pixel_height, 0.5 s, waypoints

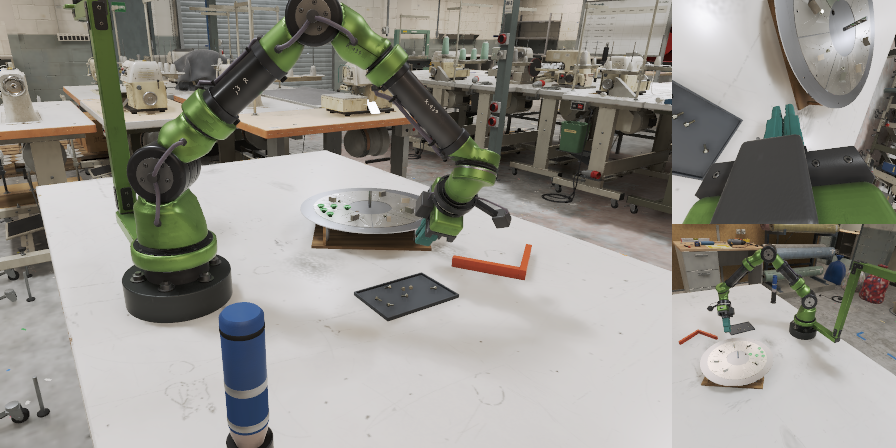R 167 339 841, -19 76 63, 14 -61 78, 6. Camera 401, 0 35 94, 100 -1 0

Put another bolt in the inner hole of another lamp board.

R434217081506499434494
